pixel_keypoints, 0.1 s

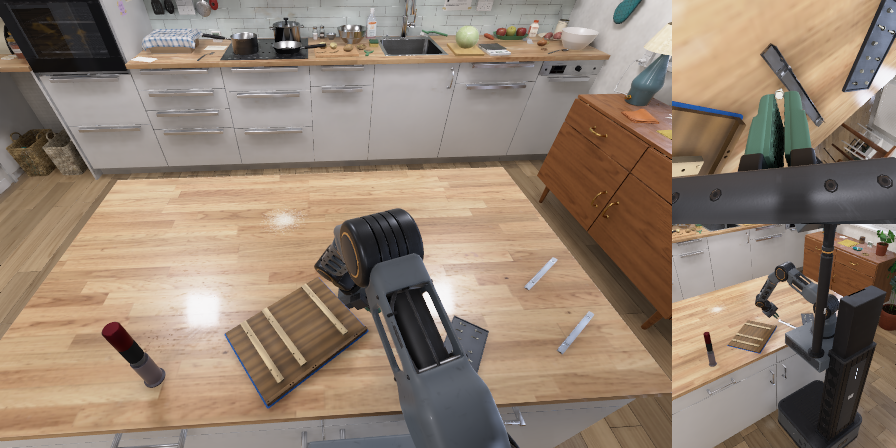R 104 220 880, 59 66 47, 80 -43 -41, 6. Base. Camera 829, 0 -73 -68

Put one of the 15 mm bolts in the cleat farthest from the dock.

R499576497518612509525613510 B500500500
